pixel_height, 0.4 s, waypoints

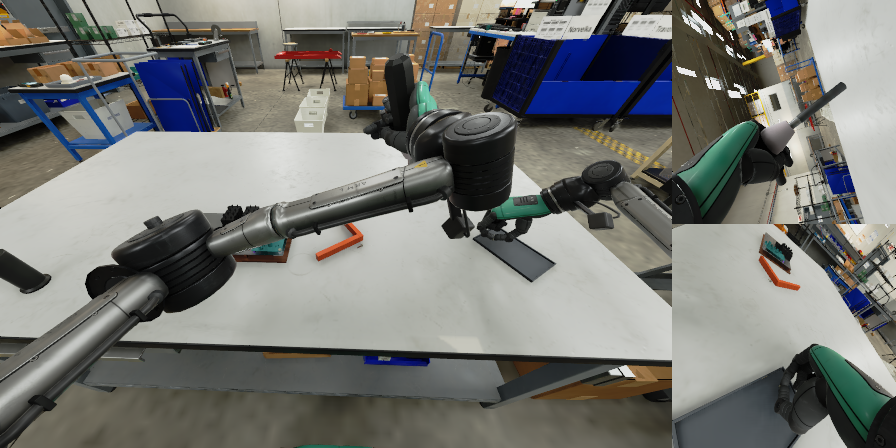R 390 421 387, -2 100 1, -90 -3 43, 0, tips 17 39 106, 19 52 108, 6 43 70, -10 40 62, -22 40 56. L 64 147 382, -67 29 68, -66 18 -73, 0, tips 15 -62 116, 21 -47 118, 3 -28 113, -9 -36 73, -23 -36 70. Base. Head 2 29. Camera 432, 0 69 73, 100 1 0

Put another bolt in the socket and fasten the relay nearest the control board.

R488241000500483499500t500501500i500498499m500500500r501499499l501501499 L374130286500500500501t511487492i498511494m499502499r500497492l502496489 B500500500
